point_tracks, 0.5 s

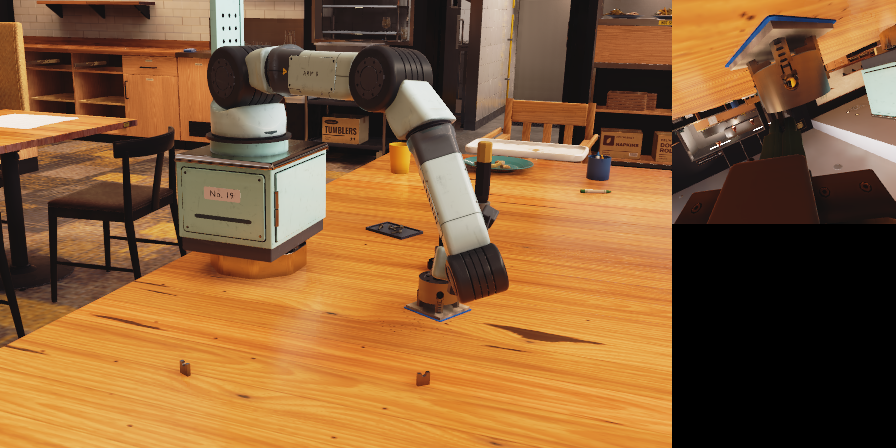R 204 66 1301, 2 -2 100, -98 -19 1, 4. Camera 498, 1 -96 -27
0: (464.8, 266.9, 1.181)
1: (461.1, 263.1, 1.301)
2: (447.1, 260.3, 1.301)

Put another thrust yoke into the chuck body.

0: (464.0, 269.3, 1.182)
1: (458.9, 265.1, 1.302)
2: (447.2, 262.6, 1.302)
